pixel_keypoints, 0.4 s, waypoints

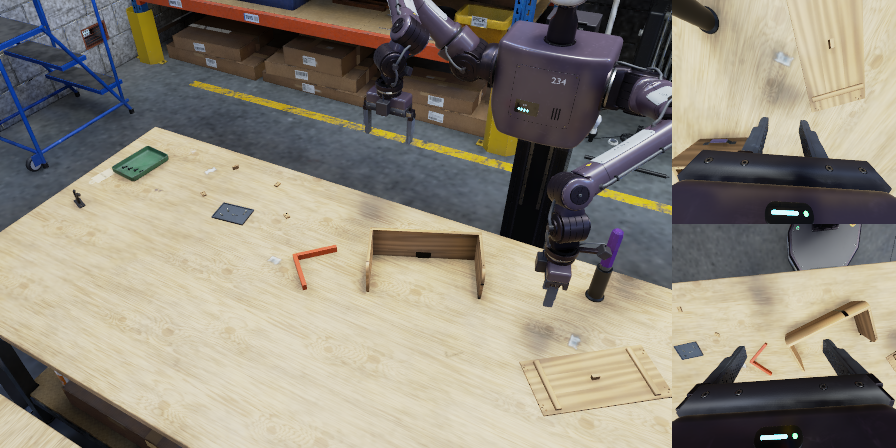R 140 -242 1549, 5 76 65, 87 30 -40, 110. L 492 161 1347, 3 75 66, -24 64 -73, 44. Base. Camera 1189, -4 -76 -65

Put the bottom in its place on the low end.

R552303500530355500573372500 L746598490726663495739639486
